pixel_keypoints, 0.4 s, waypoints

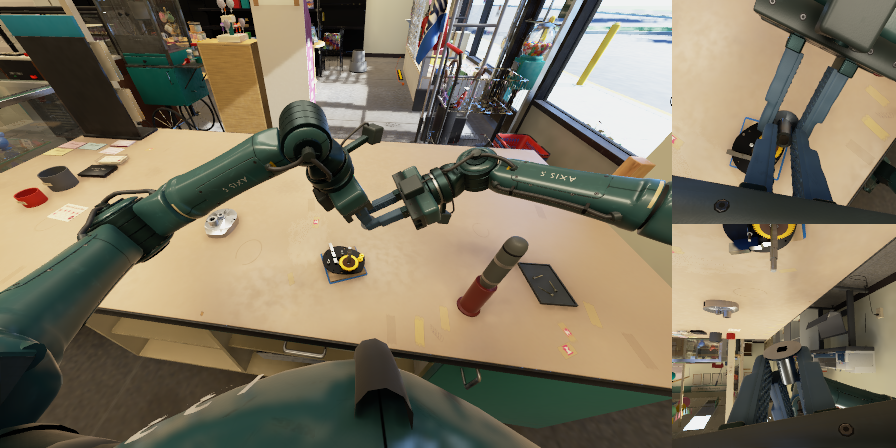R 67 -13 479, -88 40 27, 20 81 -56, 24. L 51 -20 461, 43 44 79, 36 72 -60, 14. Base. Camera 503, 0 -72 -69

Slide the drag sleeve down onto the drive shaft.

R612436479548463478556490485 L501427522525493525522481506 B500500500
